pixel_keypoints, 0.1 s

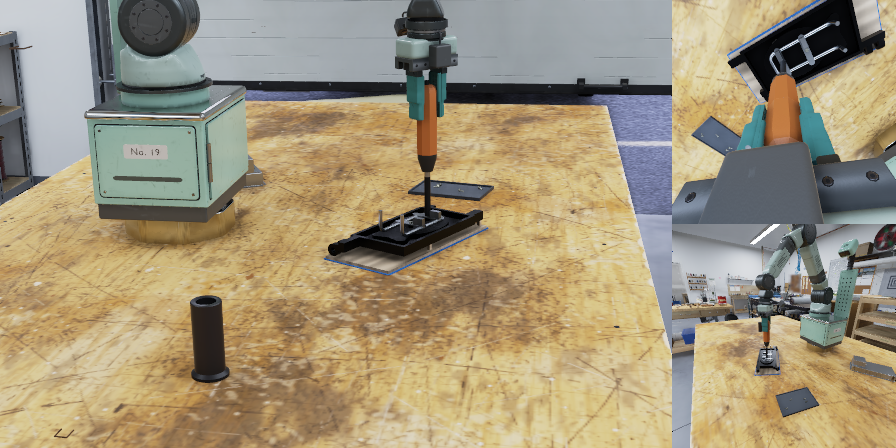R 152 -190 1761, 3 95 30, -83 19 -52, 32. Camera 570, -2 -95 -30

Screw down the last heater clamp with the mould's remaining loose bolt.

R589220499594326495585328504
